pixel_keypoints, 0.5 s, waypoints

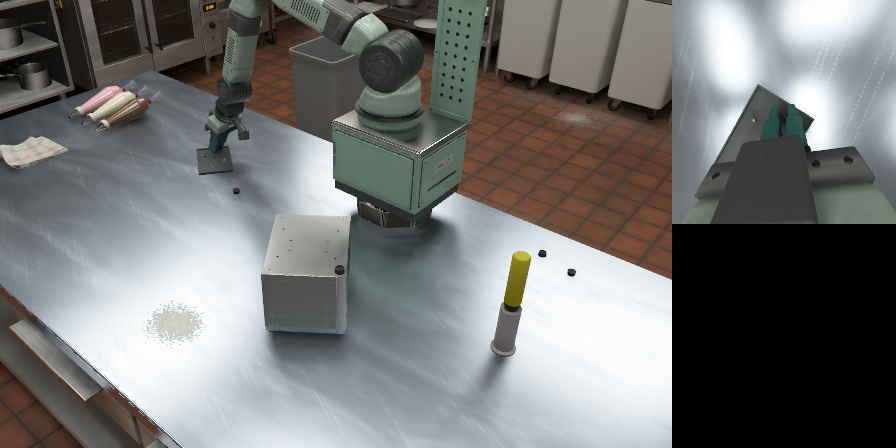R -352 -229 1873, -36 60 72, 59 -45 67, 12. Camera 892, 0 -82 -57

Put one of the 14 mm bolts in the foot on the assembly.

R390339500377385502383381498
